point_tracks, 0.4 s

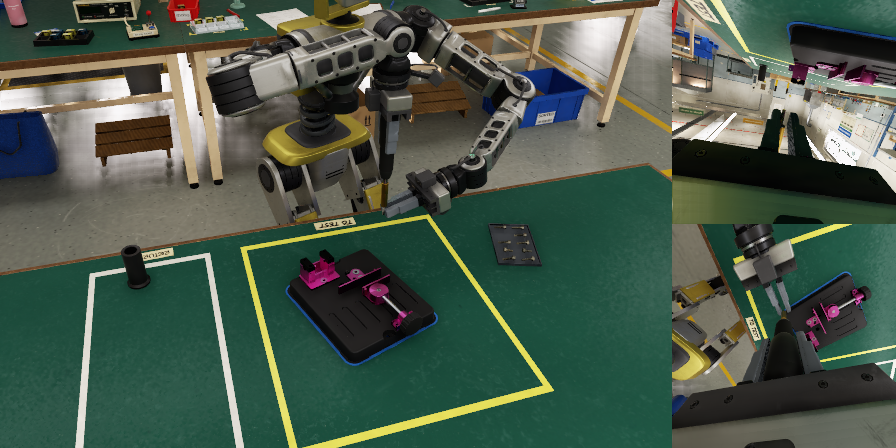R 101 -161 1138, 0 80 60, 25 58 -77, 34. L 112 -32 1237, -90 40 -16, 37 55 -75, 12. Base. Camera 841, 0 -80 -60
0: (389.8, 83.7, 1.066)
1: (382.0, 134.8, 1.159)
2: (390.7, 147.8, 1.117)
10: (436.5, 186.2, 1.256)
11: (390.7, 211.9, 1.225)
12: (384.2, 204.1, 1.249)
base: (0.000, 0.000, 0.000)

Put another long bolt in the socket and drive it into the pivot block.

0: (388.4, 75.9, 1.053)
1: (381.6, 129.4, 1.142)
2: (388.7, 139.9, 1.108)
10: (445.7, 182.8, 1.258)
11: (400.4, 209.9, 1.231)
12: (393.8, 202.3, 1.255)
